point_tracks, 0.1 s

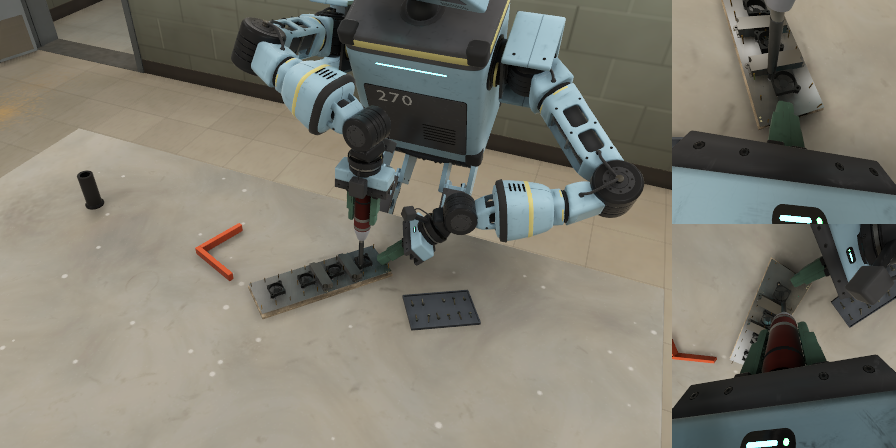R 56 -18 1194, -1 77 63, 92 26 -31, 37. L 109 78 1302, -75 48 46, 6 -63 77, 0. Base. Camera 921, 0 -77 -64
0: (364.0, 167.1, 1.118)
1: (349.3, 211.3, 1.203)
2: (374.4, 218.1, 1.185)
10: (425.3, 232.3, 1.247)
11: (382.6, 254.2, 1.310)
12: (382.6, 260.1, 1.294)
base: (0.000, 0.000, 0.000)

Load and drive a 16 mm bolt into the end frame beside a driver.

0: (363.8, 168.6, 1.119)
1: (351.5, 213.3, 1.203)
2: (372.0, 218.9, 1.188)
10: (425.2, 233.4, 1.249)
11: (382.8, 255.5, 1.312)
12: (382.9, 261.4, 1.296)
